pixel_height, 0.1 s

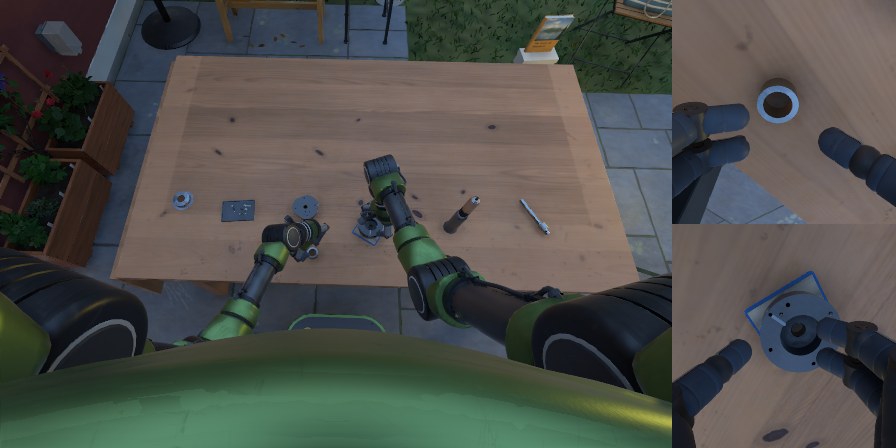R 119 940 361, -15 99 1, -54 -9 84, 44, tips 0 -31 146, 12 30 146, -12 30 146. L -77 983 302, 4 100 -2, 70 -1 71, 42, tips 0 30 129, 12 -29 131, -12 -29 131. Base. Camera 1045, 0 93 36, 100 0 0

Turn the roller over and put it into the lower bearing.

R373224106500500500501t500499500i500500500m500500500 L312247060502504503499t500499500i500500500m500500500 B500500500
